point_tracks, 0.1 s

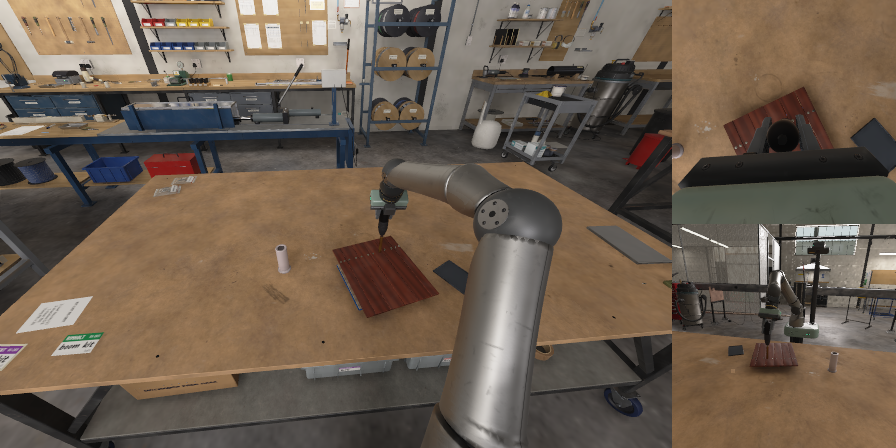R 165 -30 872, 2 47 88, 100 0 -2, 33. Base. Camera 1456, 0 -80 -60
0: (388.8, 194.4, 0.766)
1: (375.1, 214.3, 0.873)
2: (390.7, 214.4, 0.871)
base: (0.000, 0.000, 0.000)

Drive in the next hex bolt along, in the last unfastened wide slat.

0: (388.7, 195.3, 0.769)
1: (379.7, 215.1, 0.874)
2: (385.9, 215.2, 0.874)
